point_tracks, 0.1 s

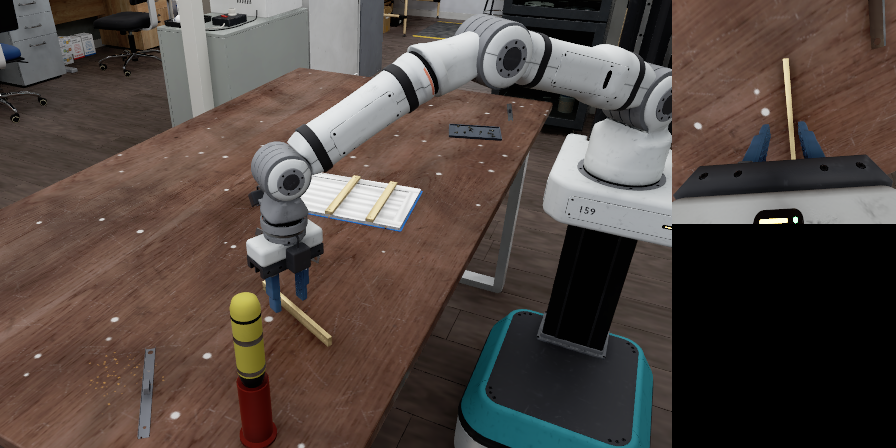R -76 118 906, 0 86 51, 79 -32 53, 40. Base. Camera 603, 0 -86 -51
0: (283.8, 233.0, 0.845)
1: (271.9, 303.6, 0.891)
2: (302.6, 289.3, 0.922)
base: (0.000, 0.000, 0.000)

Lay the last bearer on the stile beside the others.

0: (283.1, 242.6, 0.852)
1: (271.1, 312.1, 0.898)
2: (301.6, 297.7, 0.929)
